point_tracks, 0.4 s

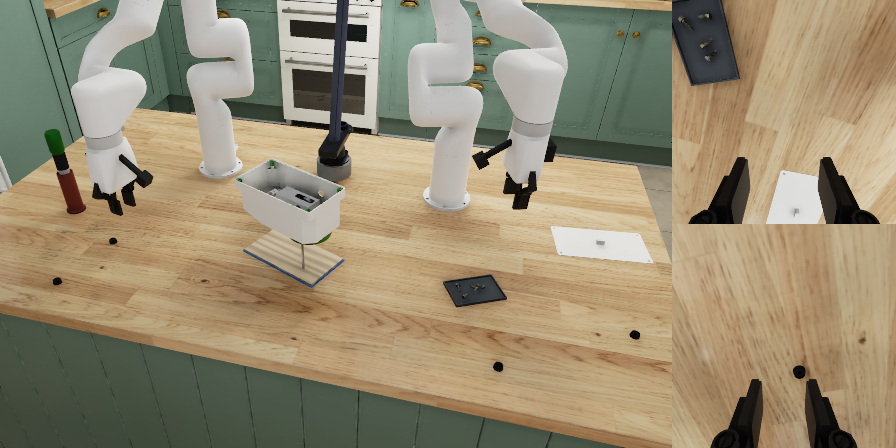R -494 -54 1282, 1 81 58, -45 52 -72, 33. L 390 -68 1203, -1 82 58, -7 -57 82, 53. Camera 815, 0 -82 -58
0: (107.7, 153.5, 1.213)
1: (128.9, 194.1, 1.301)
2: (112.0, 205.4, 1.263)
10: (526.8, 141.4, 1.134)
11: (510.0, 182.8, 1.232)
12: (521.3, 200.6, 1.173)

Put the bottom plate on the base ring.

0: (93.0, 175.2, 1.243)
1: (115.4, 215.0, 1.326)
2: (95.7, 223.6, 1.297)
10: (566.8, 150.8, 1.167)
11: (542.0, 192.4, 1.258)
12: (566.7, 205.8, 1.213)
